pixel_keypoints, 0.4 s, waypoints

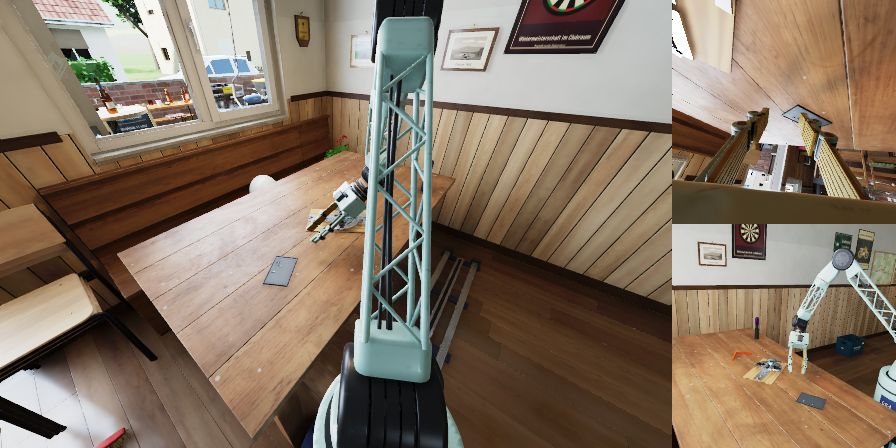R -90 35 945, -72 64 27, 31 64 -70, 60. Base. Head -56 37. Camera 1456, 0 -80 -60

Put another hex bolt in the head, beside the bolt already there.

R477534444450537434447559424 B500500500
